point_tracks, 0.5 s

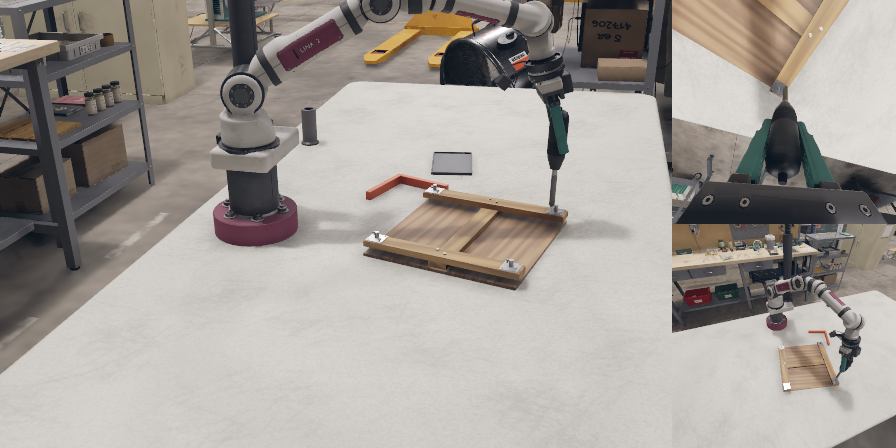R 433 -155 1498, 30 87 38, 6 -42 91, 36. Camera 1419, -4 -91 -41
0: (547.4, 83.8, 1.452)
1: (562.7, 147.2, 1.473)
2: (556.7, 137.8, 1.524)

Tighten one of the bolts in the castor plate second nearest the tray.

0: (547.1, 86.3, 1.455)
1: (562.0, 148.6, 1.480)
2: (557.1, 140.8, 1.522)
